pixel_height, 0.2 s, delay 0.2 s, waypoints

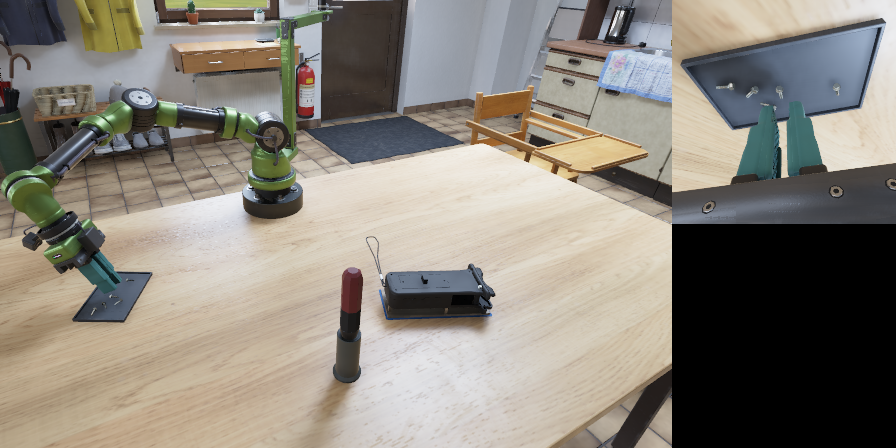R -430 542 654, 42 91 1, 0 -1 100, 12. Camera 584, 2 52 86, 100 -3 0

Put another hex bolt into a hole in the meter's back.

R109284036500502501499
